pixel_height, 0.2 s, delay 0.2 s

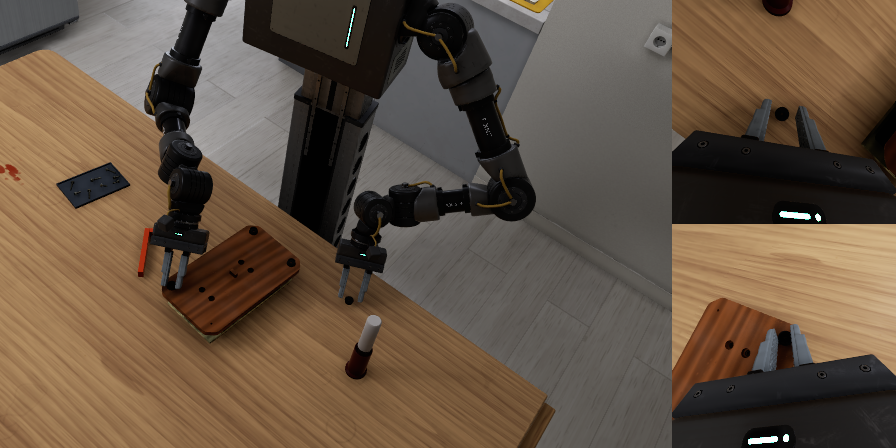R -155 1167 848, -8 75 -66, -99 0 13, 19. L 246 1218 900, -9 84 -53, -99 0 15, 35. Base. Camera 1250, 13 73 67, 99 -17 0

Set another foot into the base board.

R171281081500500500493 L350293033 B500500500
